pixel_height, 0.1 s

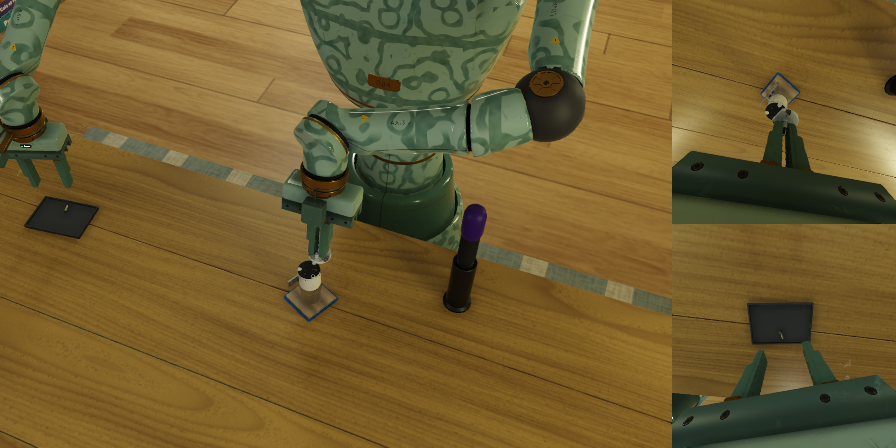R -533 906 879, 0 100 0, -100 0 4, 50. L -39 849 671, -9 98 -18, 94 2 -35, 6. Base. Camera 989, -1 76 65, 100 1 0

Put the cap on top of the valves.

R050179083 L314246134495515501499
